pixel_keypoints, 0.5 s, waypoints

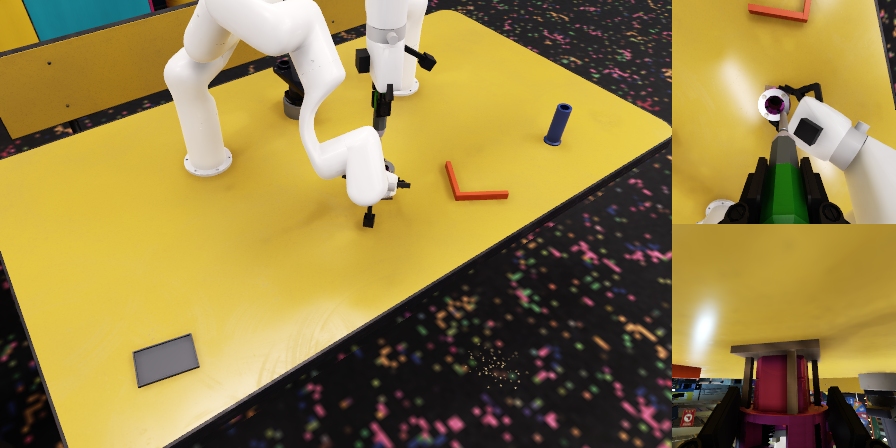R 104 -110 1292, 17 -15 97, -98 -16 15, 72. L 97 -261 1122, 1 69 72, 20 71 -68, 28. Camera 1674, 1 -69 -73

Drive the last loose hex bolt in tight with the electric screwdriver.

R536437501557436502525428501 L546242500544324508542316491
